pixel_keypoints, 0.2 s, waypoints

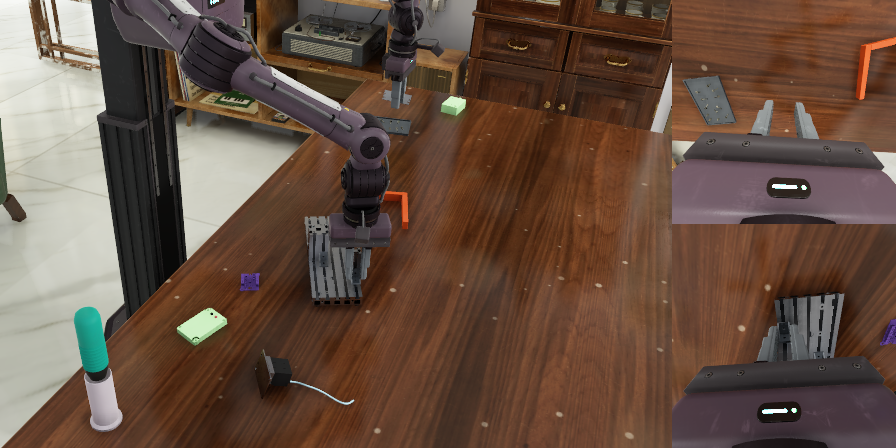R 39 92 1369, -5 84 55, -100 1 -10, 17. L 155 -309 1781, -4 84 54, -37 49 -79, 30. Base. Camera 873, 4 -84 -54

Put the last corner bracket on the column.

R523495502523572502514573503 L565246500 B500501500
